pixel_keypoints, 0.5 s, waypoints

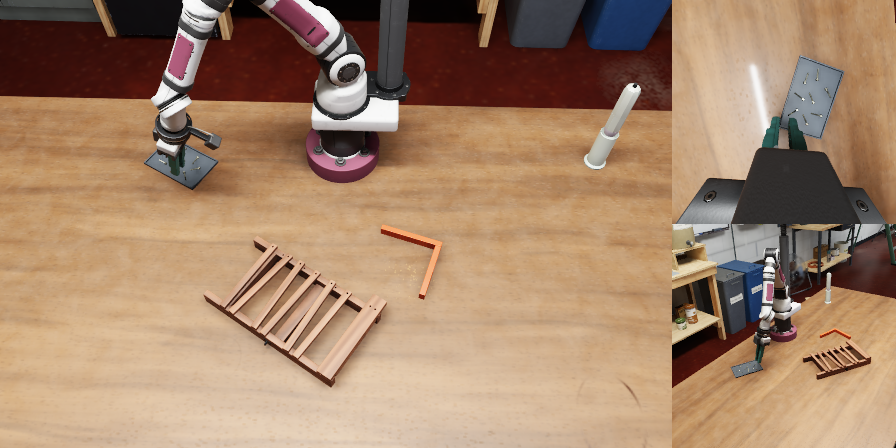R -347 -126 1301, -19 40 89, 35 -82 45, 12. Camera 1084, -3 -55 -84

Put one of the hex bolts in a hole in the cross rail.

R325347532320392531330378530
